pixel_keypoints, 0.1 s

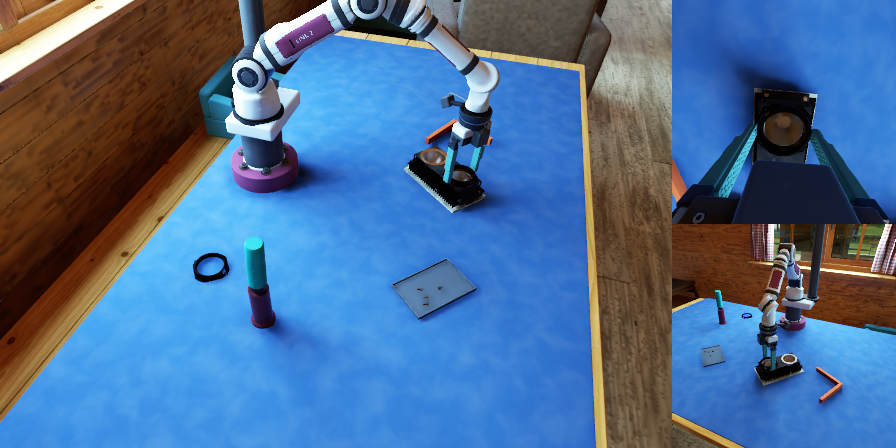R 299 -125 1177, -1 71 71, -85 36 -37, 72. Camera 814, 0 -71 -71

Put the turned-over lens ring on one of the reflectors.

R633358501637414500610430502
